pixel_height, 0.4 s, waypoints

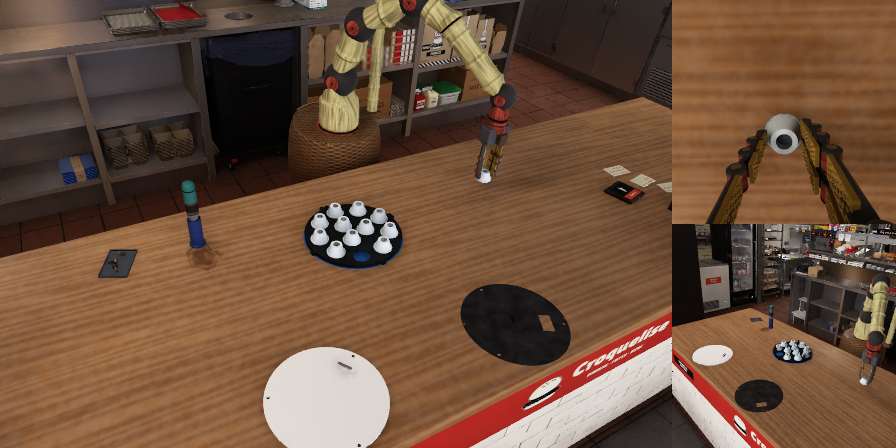R 555 931 1542, 0 100 1, 88 0 48, 43. Base. Camera 988, 2 61 79, 100 -3 0

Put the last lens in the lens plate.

R458181075500485500479 B500500500
